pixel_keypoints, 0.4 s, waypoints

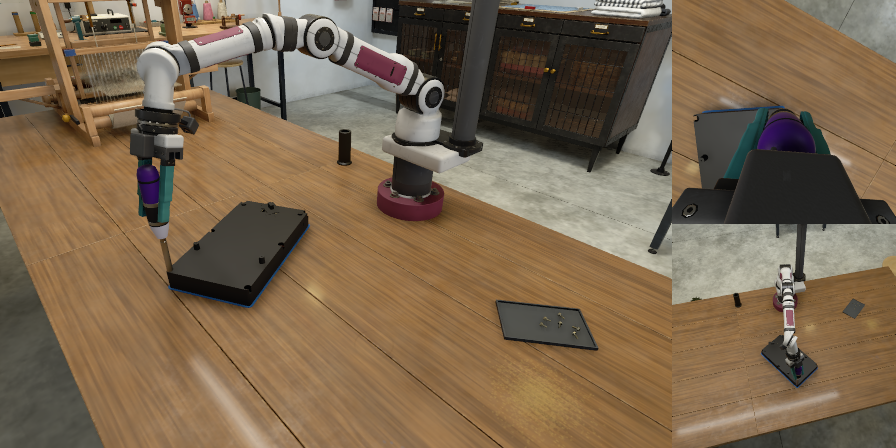R -316 -21 746, -15 96 24, -90 -23 38, 34. Camera 538, 1 -86 -52

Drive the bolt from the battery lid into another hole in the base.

R320382503327489506308480501
